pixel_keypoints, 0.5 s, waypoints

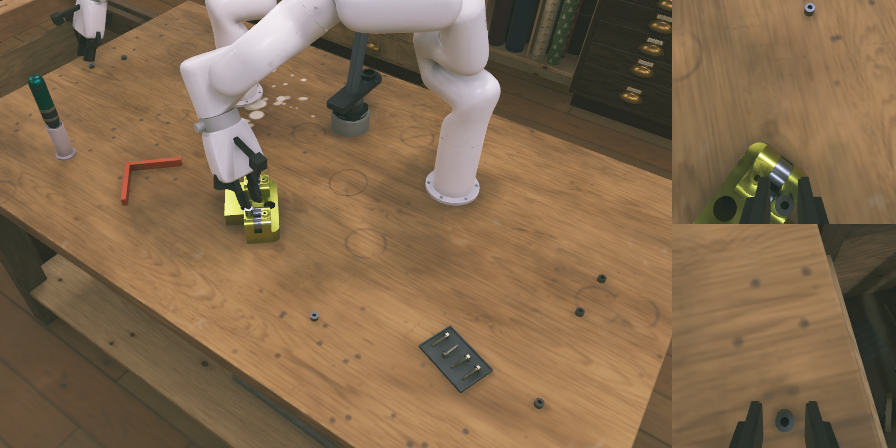R -720 -502 1711, -31 84 45, -68 -53 51, 30. L -177 -61 1198, 27 86 44, -75 47 -47, 19. Camera 947, 1 -69 -72

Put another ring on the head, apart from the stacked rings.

R259191511258257510250246510 L433387452435477461454468456
